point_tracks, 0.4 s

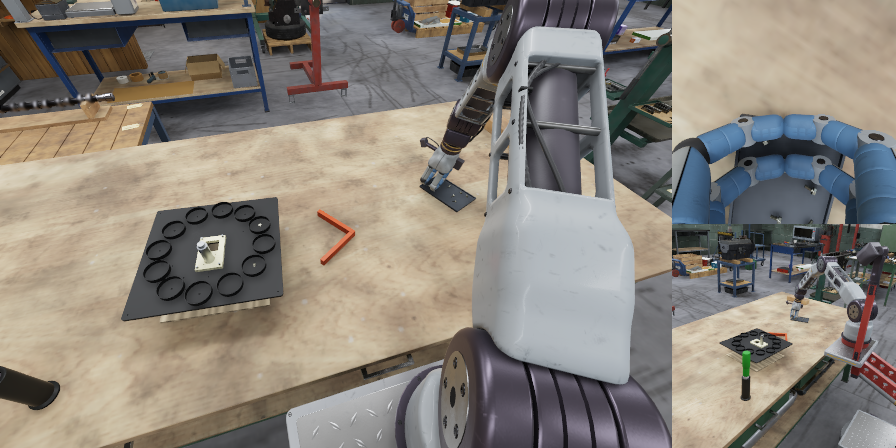R 314 -133 938, -8 55 83, 66 -59 46, 0, tips 19 -6 130, 18 6 130, -18 7 130, -18 -7 131. Base. Head -16 48. Camera 614, 0 -67 -74
0: (445.0, 155.3, 0.839)
1: (428.8, 184.2, 0.934)
2: (431.9, 181.0, 0.943)
3: (0.019, -0.006, 0.130)
4: (0.018, 0.006, 0.130)
5: (-0.018, 0.007, 0.130)
6: (-0.018, -0.007, 0.131)
base: (0.000, 0.000, 0.000)
head: (-0.277, 0.838)

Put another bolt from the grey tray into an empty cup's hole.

0: (444.1, 153.3, 0.817)
1: (427.3, 184.2, 0.909)
2: (429.9, 180.8, 0.919)
3: (0.019, -0.004, 0.129)
4: (0.018, 0.004, 0.129)
5: (-0.018, 0.004, 0.129)
6: (-0.018, -0.004, 0.129)
